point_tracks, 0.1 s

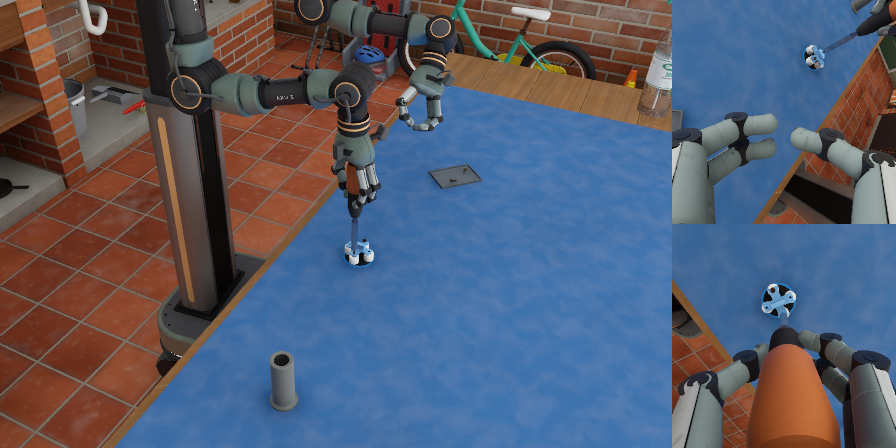R 36 -56 1294, 2 80 60, 65 45 -62, 21, tips 0 -19 145, 12 20 146, -12 18 146. L 180 -223 1520, -29 95 -6, -80 -28 -53, 11, tips 0 14 129, 12 -13 131, -12 -13 131. Base. Camera 924, 1 -79 -61
0: (352.7, 141.8, 1.222)
1: (346.4, 190.3, 1.307)
2: (360.1, 199.0, 1.281)
3: (0.000, -0.019, 0.145)
4: (0.012, 0.020, 0.146)
5: (-0.012, 0.018, 0.146)
10: (427.1, 79.0, 1.527)
11: (407.6, 125.1, 1.512)
12: (417.2, 129.8, 1.528)
13: (0.000, 0.014, 0.129)
14: (0.012, -0.013, 0.131)
15: (-0.012, -0.013, 0.131)
base: (0.000, 0.000, 0.000)

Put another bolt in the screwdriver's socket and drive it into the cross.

0: (352.6, 142.0, 1.221)
1: (348.7, 192.0, 1.302)
2: (357.5, 197.6, 1.286)
3: (0.000, 0.004, 0.134)
4: (0.012, 0.000, 0.138)
5: (-0.012, 0.000, 0.138)
10: (427.0, 78.9, 1.528)
11: (407.5, 125.0, 1.512)
12: (417.3, 129.7, 1.529)
14: (0.012, -0.013, 0.130)
15: (-0.012, -0.014, 0.131)
